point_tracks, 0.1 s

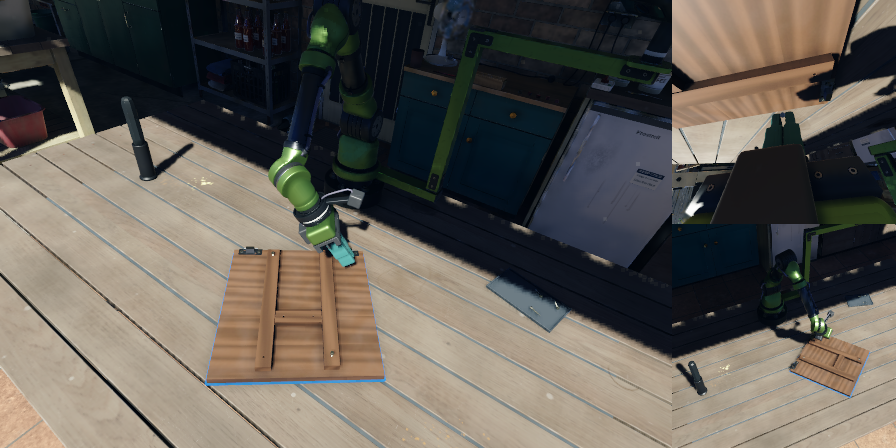R 21 68 764, 46 69 56, -4 -61 79, 6. Camera 593, 8 -78 -62
0: (316.5, 215.3, 0.697)
1: (345.4, 260.2, 0.754)
2: (344.6, 251.6, 0.775)

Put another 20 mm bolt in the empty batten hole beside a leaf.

0: (323.8, 208.0, 0.694)
1: (343.9, 255.3, 0.758)
2: (343.3, 248.8, 0.774)
